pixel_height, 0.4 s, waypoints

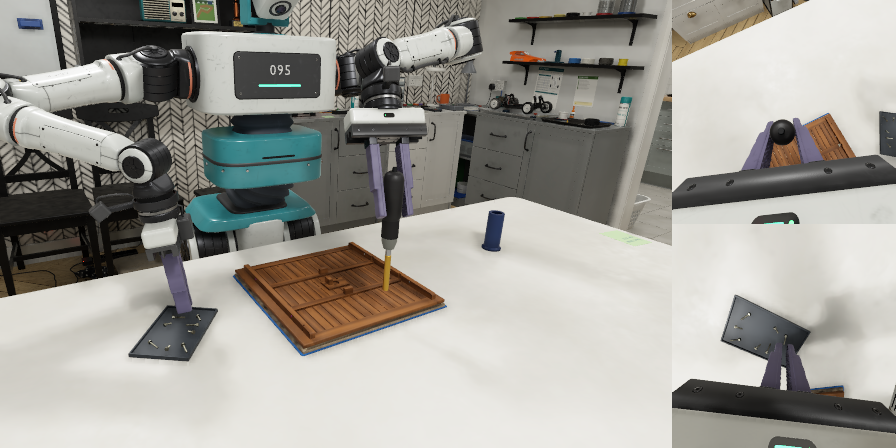R -255 423 710, 13 99 4, -25 -1 97, 9. L 103 237 708, 12 87 -47, -97 0 -24, 34. Base. Camera 457, 1 35 94, 100 -3 0

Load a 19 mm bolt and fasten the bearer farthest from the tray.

R181310018499506500501 L393208222500500500466
